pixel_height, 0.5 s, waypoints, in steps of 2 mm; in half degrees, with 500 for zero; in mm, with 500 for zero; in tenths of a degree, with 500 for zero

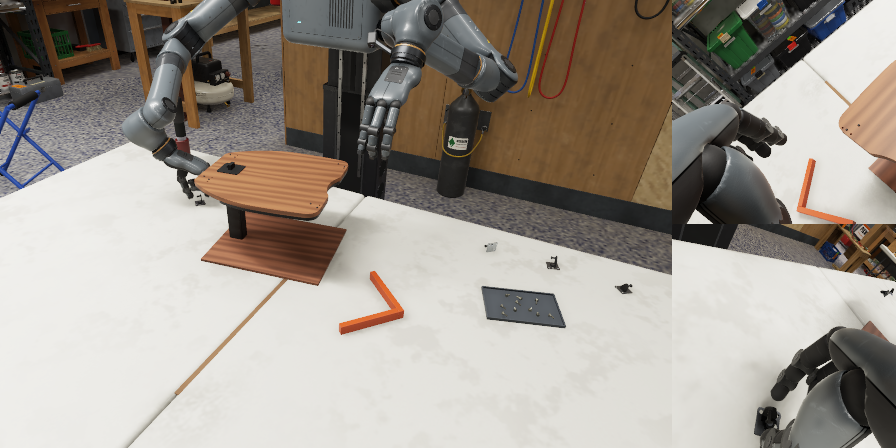R -353 617 1106, 0 100 1, 100 0 8, 13, tips 17 26 123, 25 67 125, 6 44 75, -13 40 67. L 92 340 839, 0 100 0, 46 0 89, 96, tips 17 13 122, 29 -106 123, 6 -107 125, -18 -107 121. Base. Camera 1406, 1 54 84, 100 -2 0

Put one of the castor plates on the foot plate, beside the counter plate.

R198194393500500500501t500499500i501500500m500500500r500500499 L379137533500500500500
